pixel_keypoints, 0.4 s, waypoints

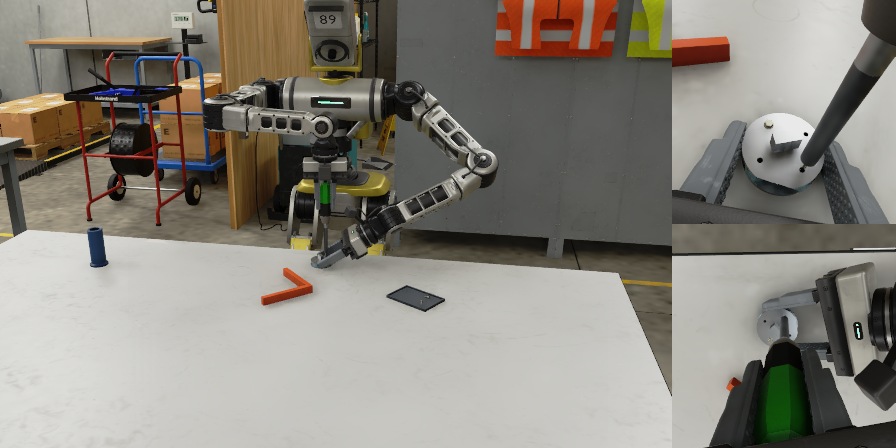R -27 -51 1763, 0 95 33, 100 0 -1, 27. L -35 93 1797, -86 50 13, -4 -32 95, 55. Base. Camera 697, -1 -94 -33

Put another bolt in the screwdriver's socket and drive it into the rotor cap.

R488405501485472501493472501 L525518500486544497486558503 B500500500
